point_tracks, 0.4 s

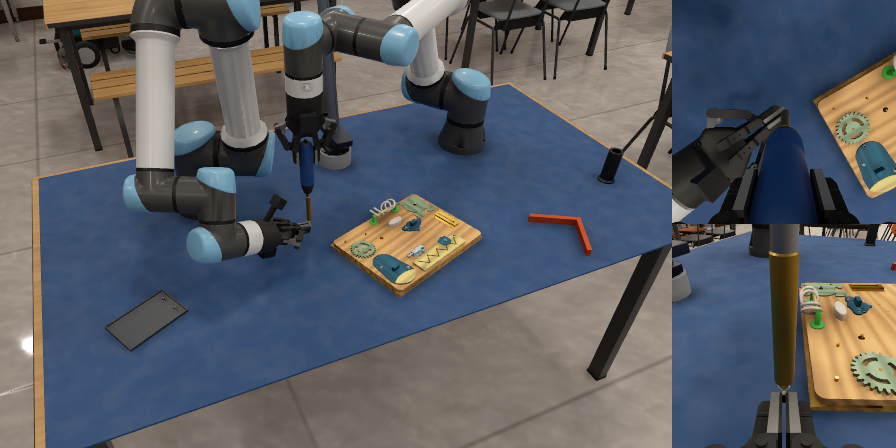R -82 11 1329, 67 -13 73, 69 45 -56, 2. L -65 -153 1216, -1 77 63, 98 -12 16, 32. Camera 925, 1 -78 -63
0: (261.9, 234.5, 1.242)
1: (297.6, 225.3, 1.336)
2: (303.6, 229.5, 1.323)
10: (303.6, 103.1, 1.140)
11: (317.1, 151.8, 1.220)
12: (293.5, 154.3, 1.212)

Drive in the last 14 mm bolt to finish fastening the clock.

0: (261.9, 234.4, 1.242)
1: (297.8, 225.4, 1.335)
2: (303.4, 229.4, 1.324)
10: (303.8, 104.9, 1.143)
11: (309.9, 154.2, 1.220)
12: (300.9, 155.1, 1.217)
